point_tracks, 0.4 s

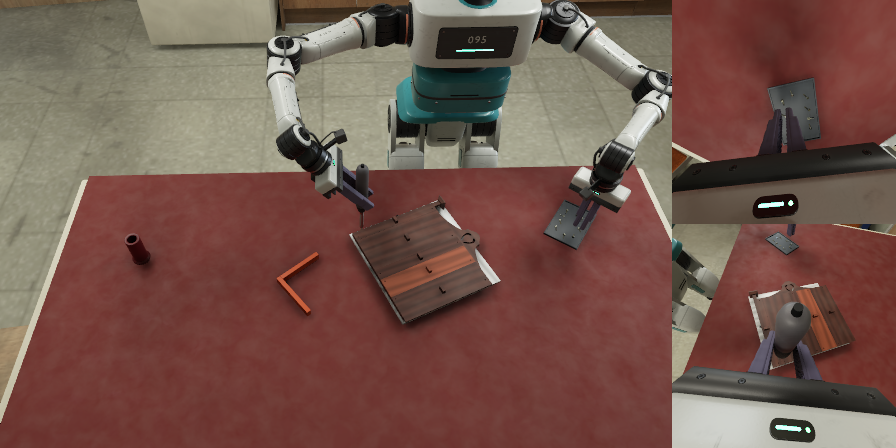R 78 -63 1367, 67 46 59, 0 79 -61, 31. L 661 -4 1477, 4 58 81, -76 -51 41, 8. Base. Camera 1235, -2 -61 -79
0: (334.1, 173.3, 1.296)
1: (365.8, 190.1, 1.383)
2: (366.5, 205.7, 1.352)
10: (595.3, 193.7, 1.380)
11: (575.3, 218.9, 1.483)
12: (585.1, 224.2, 1.471)
base: (0.000, 0.000, 0.000)

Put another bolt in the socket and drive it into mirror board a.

0: (331.5, 178.6, 1.309)
1: (362.9, 199.6, 1.387)
2: (363.2, 205.8, 1.375)
10: (592.7, 199.1, 1.396)
11: (572.9, 223.5, 1.500)
12: (583.0, 228.9, 1.488)
